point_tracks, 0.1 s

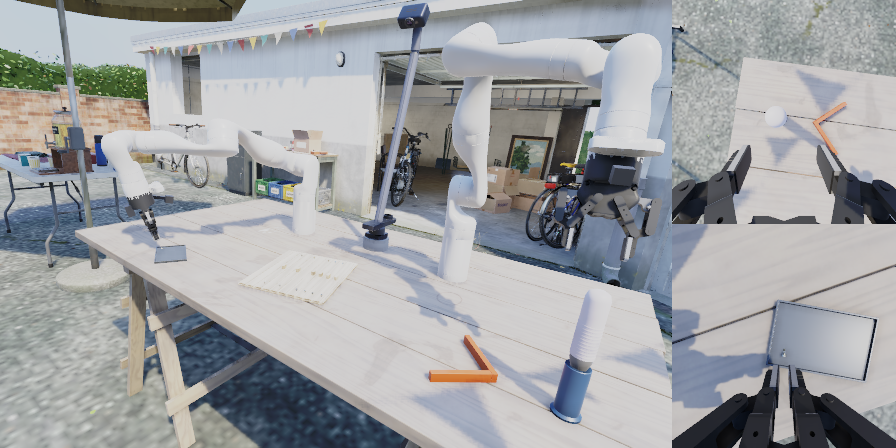R -621 31 1218, 15 90 41, 55 26 -79, 10. L 431 35 588, -22 97 -3, -87 -18 46, 71. Camera 466, 6 -96 -27
0: (140.4, 199.7, 1.169)
1: (152.9, 231.0, 1.230)
2: (154.2, 233.5, 1.206)
10: (610.0, 173.7, 0.592)
11: (563.8, 238.7, 0.609)
12: (630.0, 250.2, 0.568)

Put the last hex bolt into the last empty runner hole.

0: (144.5, 203.2, 1.178)
1: (156.6, 234.1, 1.239)
2: (158.1, 236.7, 1.215)
